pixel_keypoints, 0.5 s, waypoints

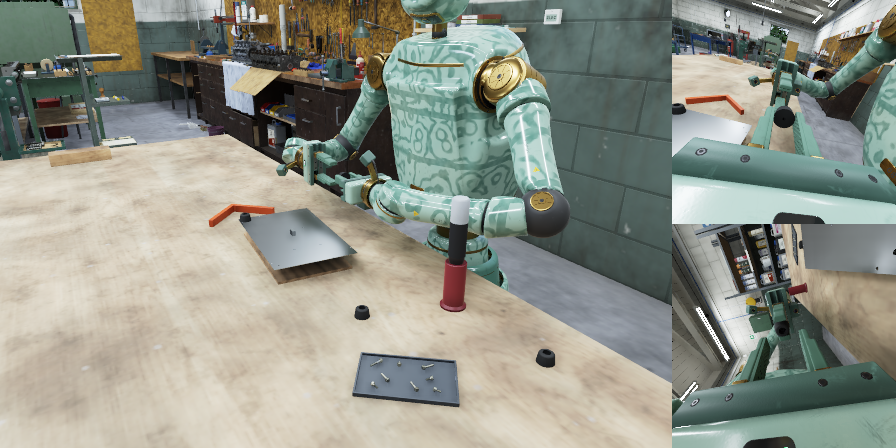R -12 -131 1276, 48 36 -80, 0 91 41, 42. L 24 -111 1220, -48 -31 82, 88 -20 44, 27. Base. Camera 1251, -2 -93 -37

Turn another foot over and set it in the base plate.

R483412471505411468505446466 L535450500516429499501433501 B500500500
